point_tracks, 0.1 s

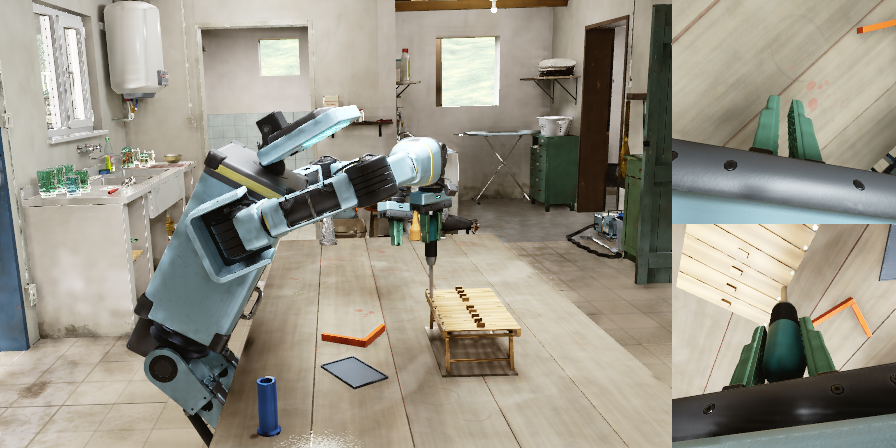R 246 33 1653, 4 98 19, -76 15 -63, 31. L 188 55 1984, 2 99 -14, -78 -7 -62, 10. Base. Camera 1416, -3 -98 -20
0: (429.8, 189.8, 1.630)
1: (436.7, 234.3, 1.669)
2: (423.5, 237.5, 1.637)
10: (394.2, 202.6, 2.002)
11: (392.1, 240.5, 1.975)
12: (399.2, 241.0, 1.994)
base: (0.000, 0.000, 0.000)

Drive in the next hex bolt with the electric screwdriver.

0: (430.1, 191.4, 1.631)
1: (433.0, 236.8, 1.660)
2: (427.8, 238.1, 1.648)
10: (394.3, 202.5, 2.002)
11: (392.2, 240.4, 1.975)
12: (399.2, 240.9, 1.994)
